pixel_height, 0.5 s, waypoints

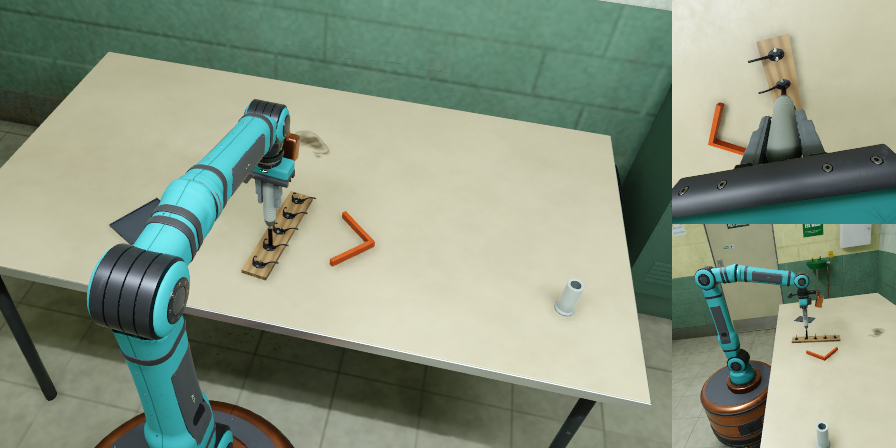R -100 1030 1105, 1 100 0, -94 0 34, 30. Base. Camera 1199, 4 71 71, 100 -5 0

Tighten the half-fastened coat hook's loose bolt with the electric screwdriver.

R268201161500500500471 B500500500
